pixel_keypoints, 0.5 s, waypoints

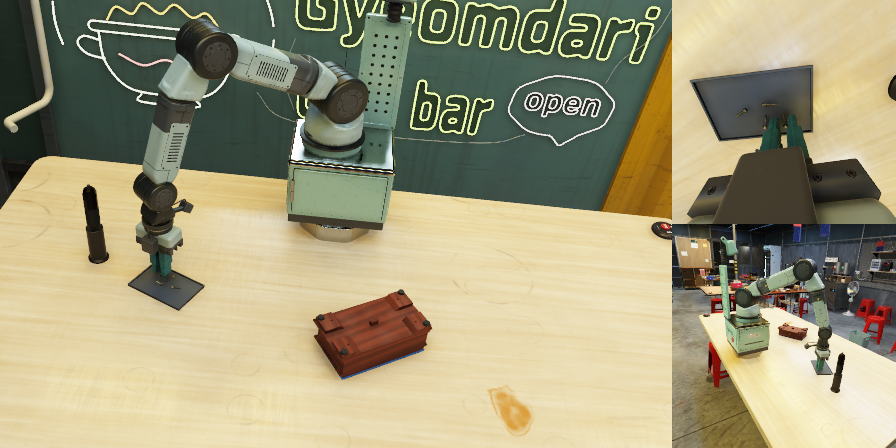R -410 103 1658, -9 79 61, -91 -32 28, 13. Camera 1917, 9 -79 -61

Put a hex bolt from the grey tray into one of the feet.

R323509504
